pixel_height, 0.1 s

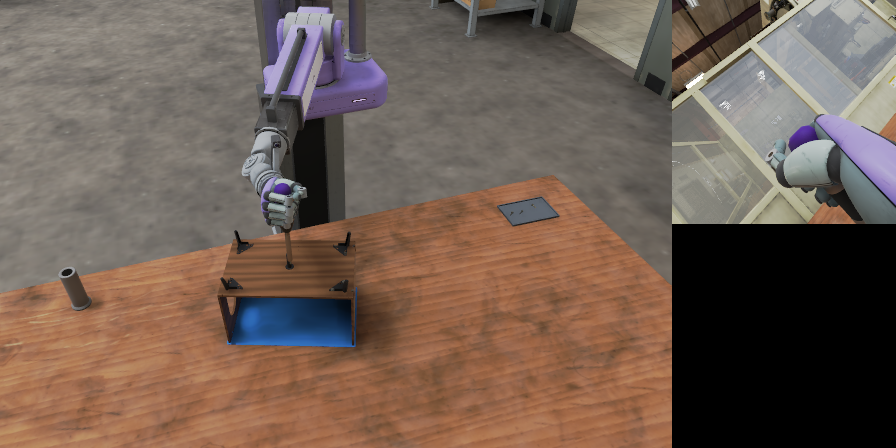R -69 639 821, 85 -6 -52, -51 -23 -83, 0, tips 36 65 102, 19 32 73, 6 29 74, -8 26 69, -20 27 69. Base. Camera 1031, -2 64 77, 100 3 0

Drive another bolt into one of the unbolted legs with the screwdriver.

R278204399495510499500t498503498i501500493m500500499r499503484l503500484
